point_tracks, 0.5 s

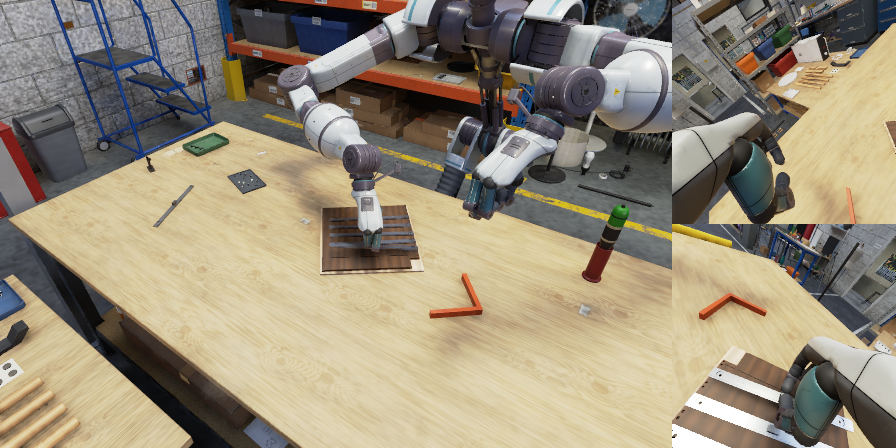R 111 61 1243, 11 73 68, -5 68 -73, 0, tips 24 44 133, 28 66 135, 9 56 79. L 294 -18 827, 3 80 60, 82 -37 45, 5, tips 24 -40 133, 27 -76 135, 9 -55 93. Base. Camera 844, -3 -80 -60
0: (371.1, 213.1, 1.162)
1: (373.3, 241.4, 1.251)
2: (373.4, 246.4, 1.236)
3: (0.024, 0.044, 0.133)
4: (0.028, 0.066, 0.135)
5: (0.009, 0.056, 0.079)
10: (500.6, 158.4, 0.755)
11: (492.1, 211.4, 0.833)
12: (483.5, 216.0, 0.821)
13: (0.024, -0.040, 0.133)
14: (0.027, -0.076, 0.135)
15: (0.009, -0.055, 0.093)
base: (0.000, 0.000, 0.000)

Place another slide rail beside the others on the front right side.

0: (371.0, 219.5, 1.173)
1: (373.2, 247.1, 1.261)
2: (373.3, 252.2, 1.247)
3: (0.026, 0.050, 0.130)
4: (0.029, 0.060, 0.131)
10: (500.6, 158.5, 0.755)
11: (492.2, 211.4, 0.833)
12: (483.4, 216.2, 0.821)
